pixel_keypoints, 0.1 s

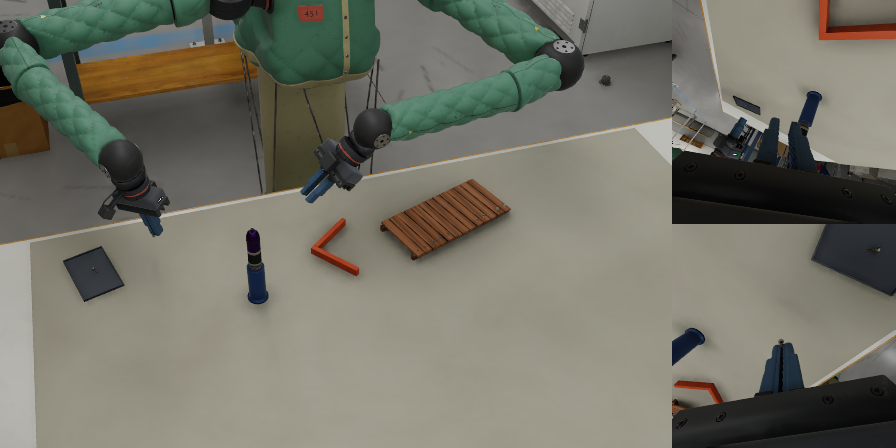R -406 11 1802, 18 68 71, -90 -17 39, 2. L -60 -67 1787, -68 66 33, 50 74 -46, 13. Base. Camera 1357, 1 -74 -68

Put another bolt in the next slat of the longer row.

R312446499335502500329503498 L491406503453464496448449500 B500500500
